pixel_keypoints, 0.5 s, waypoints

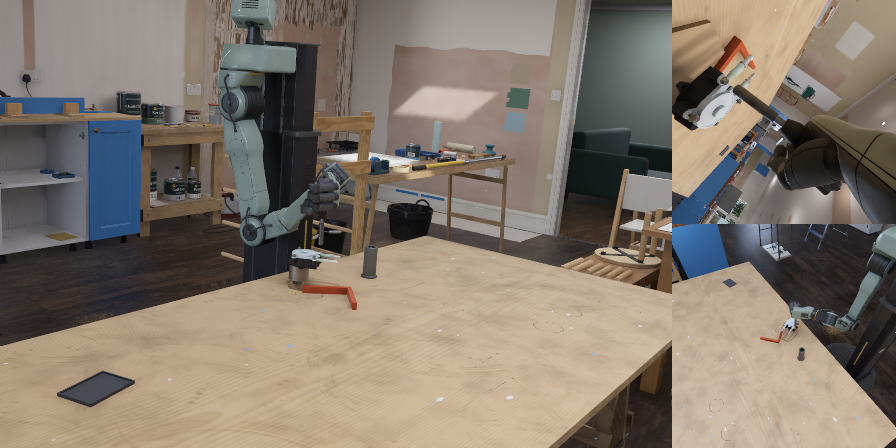R -97 -58 1956, -76 15 -64, 65 25 -72, 0, tips 44 75 124, 27 47 79, 7 46 79, -13 43 72. Base. Camera 615, 7 -97 -22

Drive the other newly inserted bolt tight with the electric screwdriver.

R491458495455465495458468495t499502498i501509490m500509495r500508493 B500500500
